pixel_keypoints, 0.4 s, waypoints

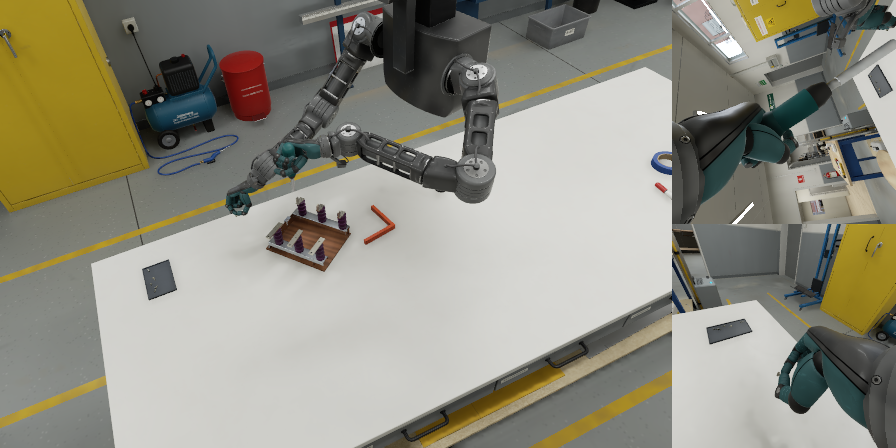R -341 -27 1762, -9 94 34, -90 -22 37, 0, tips 18 39 106, 19 51 108, 7 44 66, -10 42 59. L -162 -136 1383, -59 74 -32, 81 52 -28, 0, tips 36 -63 103, 20 -35 71, 5 -34 71, -9 -31 64. Base. Camera 1340, -8 -69 -71

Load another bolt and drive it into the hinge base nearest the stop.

R399435507404487500399486500t500503498i501498499m500500500r500499501 L450398514431454528425449524t499498499i502491485m501490485r499490491 B500500500
